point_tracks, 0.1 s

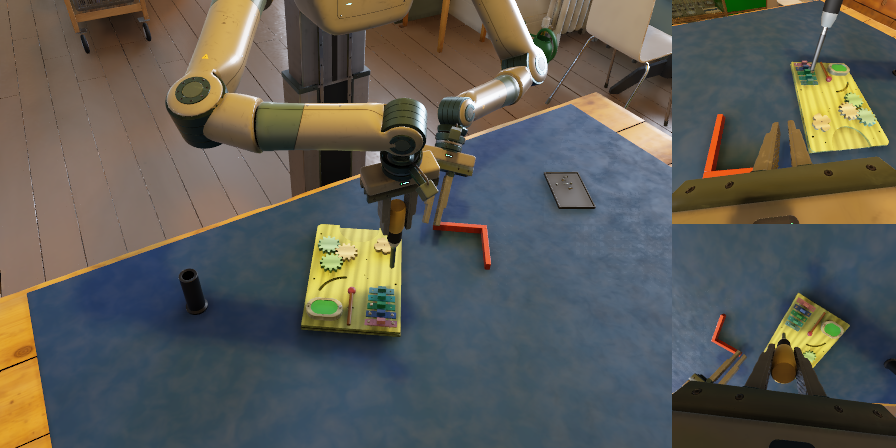R 115 0 1061, 4 58 81, -96 26 -14, 34. L 226 -11 1297, -22 98 2, -97 -22 -8, 16. Base. Camera 1736, 0 -72 -69
0: (397.9, 183.4, 0.963)
1: (407.8, 219.6, 1.064)
2: (381.4, 226.8, 1.057)
10: (442.1, 168.8, 1.295)
11: (423.5, 216.8, 1.295)
12: (437.9, 220.1, 1.298)
base: (0.000, 0.000, 0.000)

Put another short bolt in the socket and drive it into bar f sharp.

0: (401.9, 193.2, 0.970)
1: (401.7, 237.9, 1.058)
2: (391.8, 240.1, 1.054)
10: (470.6, 162.0, 1.303)
11: (449.0, 208.6, 1.320)
12: (462.1, 211.8, 1.329)
